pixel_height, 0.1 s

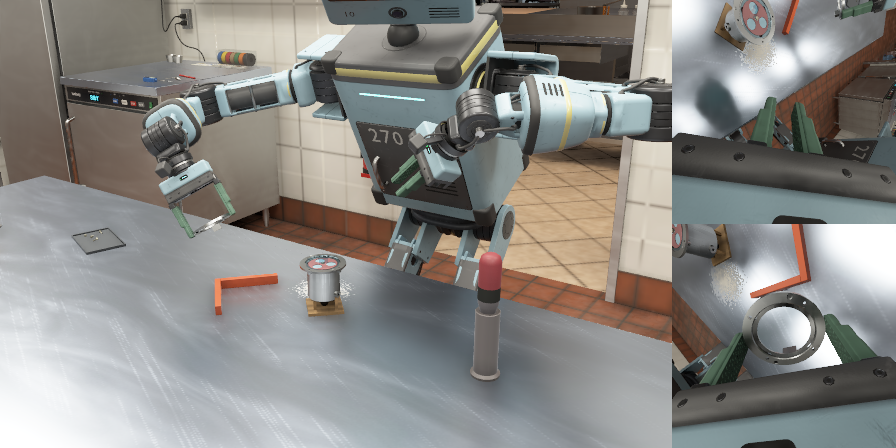R -286 507 1430, 47 83 -30, -88 44 -16, 90. L 111 388 1270, -58 70 43, -23 -64 73, 20. Base. Camera 630, -1 34 94, 100 3 0

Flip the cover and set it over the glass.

R231211148494515472490 L390183238494519531500
